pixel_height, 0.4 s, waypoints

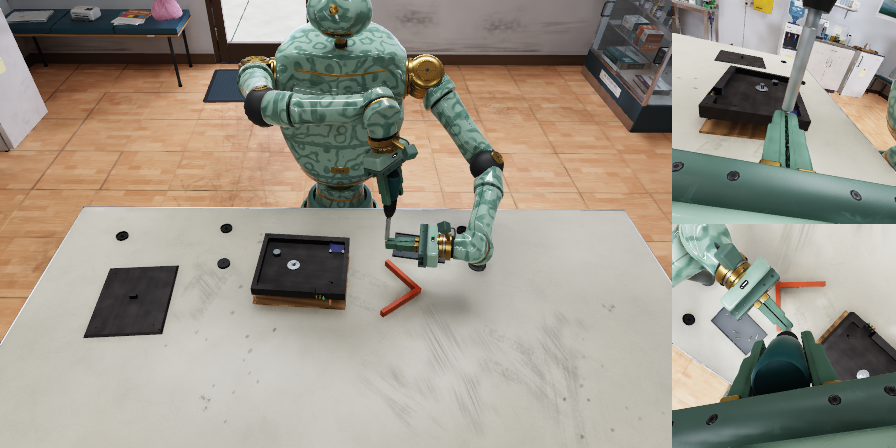R 131 705 866, 19 97 -17, -66 0 -75, 37. L 138 867 867, -98 11 18, 18 0 98, 1. Base. Camera 991, 0 68 74, 100 0 0

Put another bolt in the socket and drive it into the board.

R391195282500500500463 L389242127502500511499 B500500500
